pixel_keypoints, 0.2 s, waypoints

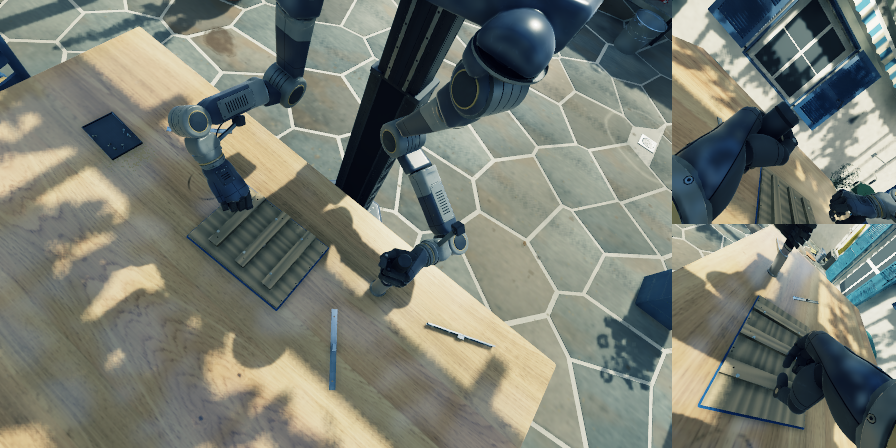R -253 -59 891, -17 42 89, 69 70 -20, 2, tips 18 35 107, 18 60 108, 6 44 74, -10 40 66, -21 39 59. L 85 84 784, -96 -24 -13, 13 -82 56, 0, tips 36 -63 103, 20 -36 71, 6 -34 71, -9 -31 66, -22 -30 65. Base. Camera 907, 17 -42 -89

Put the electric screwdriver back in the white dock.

R398428500398459501406471499t500499500i500500500m500499500r500500500l500500500 L583572501535547500535559500t492536521i502477546m499478536r499489525l500496510 B500500500
